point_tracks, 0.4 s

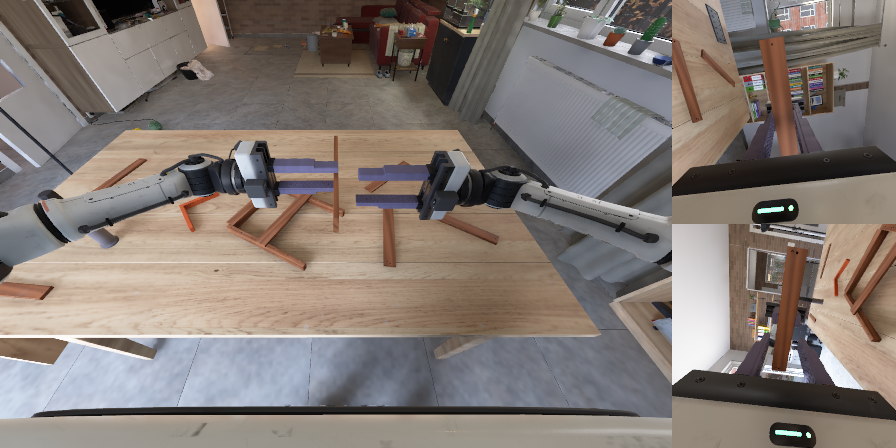R 51 -67 418, -100 0 0, 0 65 76, 52. L -7 -92 440, 100 0 0, 0 -65 -76, 35. Base. Head 0 50. Camera 576, 0 -64 -77
0: (426.6, 187.2, 0.418)
1: (364.3, 171.1, 0.390)
2: (360.6, 200.9, 0.445)
10: (270.1, 176.1, 0.440)
11: (331.0, 164.1, 0.419)
12: (331.5, 186.6, 0.461)
base: (0.000, 0.000, 0.000)
head: (-0.001, 0.873)

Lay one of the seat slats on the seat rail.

0: (443.5, 186.9, 0.419)
1: (382.6, 170.8, 0.391)
2: (376.5, 200.5, 0.446)
10: (270.1, 176.0, 0.439)
11: (331.1, 171.5, 0.432)
12: (331.3, 179.9, 0.447)
